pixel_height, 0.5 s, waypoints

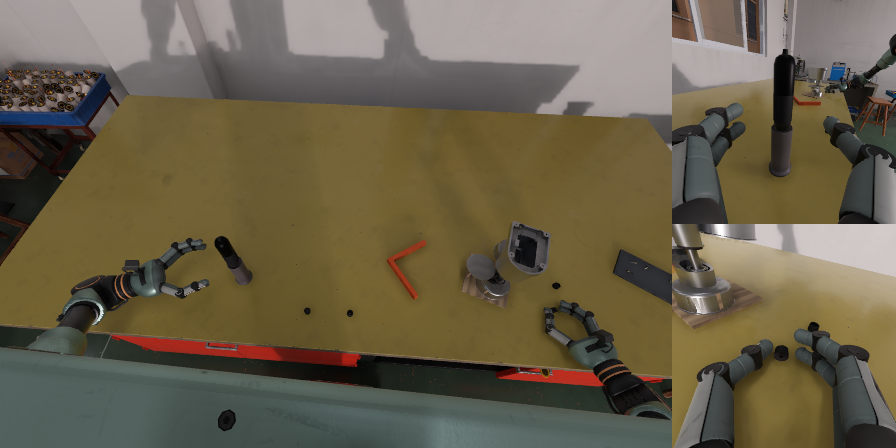R 577 777 231, -14 34 93, 95 -20 22, 23, tips 0 -21 145, 12 19 146, -12 20 146. L -328 658 308, 95 -3 33, 33 0 -95, 89, tips 0 54 146, 12 -53 147, -12 -52 147. Base. Camera 799, 0 84 54, 100 0 0

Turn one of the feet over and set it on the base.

R555307023436493482501t500499500i500501500m500500500 L199263141500500500501t500500500i500500500m500500500 B500500500
